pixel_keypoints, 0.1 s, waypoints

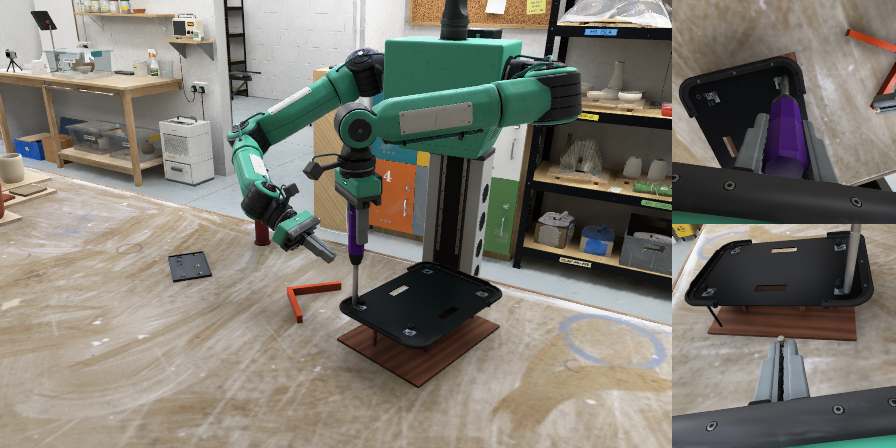R -16 71 1204, 77 60 -24, -51 33 -80, 2. L 42 19 1032, 3 92 39, -36 -36 86, 29. Base. Camera 650, 1 -92 -38

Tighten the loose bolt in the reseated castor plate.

R452497499495542502488550497 L520424501519511488523517512 B500500500
